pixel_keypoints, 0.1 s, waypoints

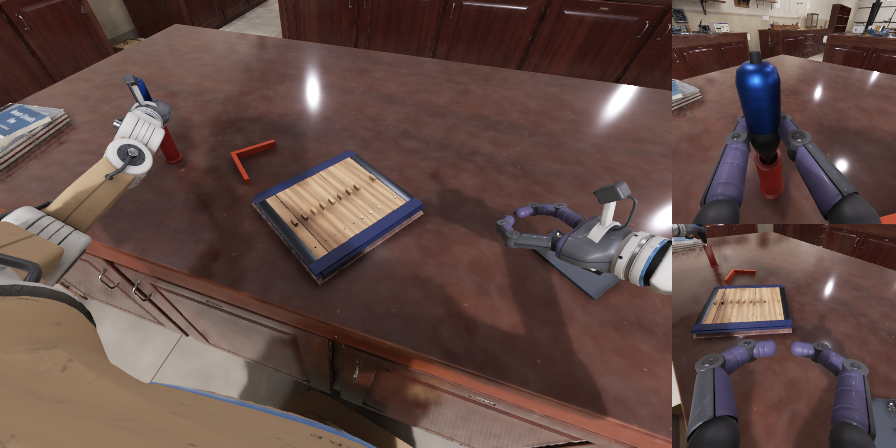R 277 -15 479, -47 -34 82, 86 -39 33, 14, tips 0 -15 130, 0 15 131. L -451 -307 749, -32 -59 74, 94 -29 17, 12, tips 0 -10 150, 0 -38 157. Base. Head 28 50. Camera 546, 0 -64 -77

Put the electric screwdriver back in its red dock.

R757530501662492499678478501t500501500i500501500 L314341504325316501317319504t505452458i495563484 B500500499 E499500
